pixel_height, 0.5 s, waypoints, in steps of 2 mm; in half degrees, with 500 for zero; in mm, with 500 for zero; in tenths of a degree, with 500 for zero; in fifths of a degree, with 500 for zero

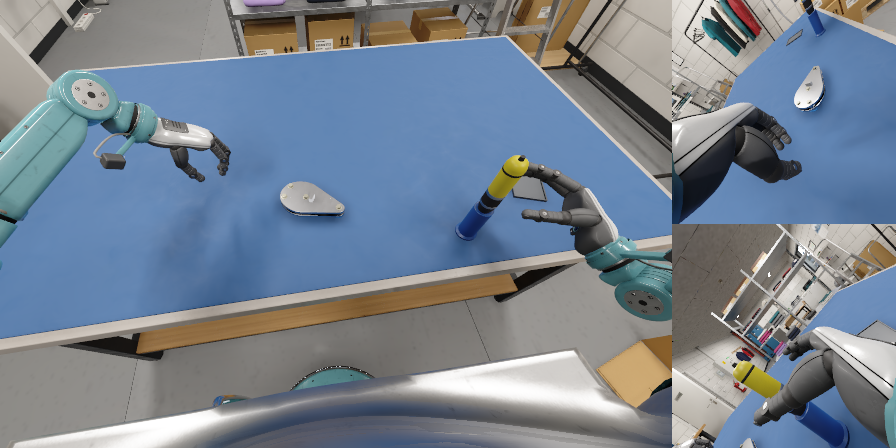R 339 367 296, -93 -9 36, 36 0 93, 92, tips 15 -6 125, 21 100 125, 4 100 125. L -270 433 400, 1 100 0, -88 1 -48, 30, tips 15 -25 125, 21 -69 125, 4 -70 125. Base. Head -8 58. Camera 1296, 0 85 53, 100 0 0

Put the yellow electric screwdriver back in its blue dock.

done
